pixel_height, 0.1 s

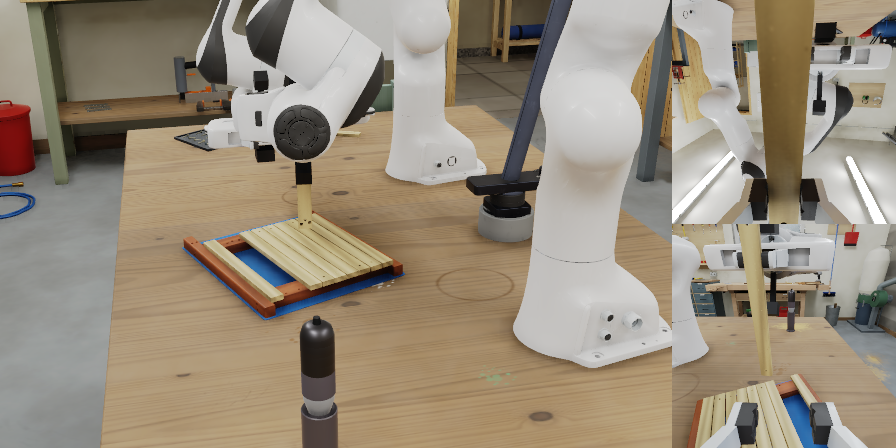R -124 429 1348, 21 0 -98, -98 0 -21, 36. L -58 328 1213, -5 15 99, -100 0 -5, 21. Camera 625, -1 40 92, 100 2 0

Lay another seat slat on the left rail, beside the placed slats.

R267141196 L278092307510488501479
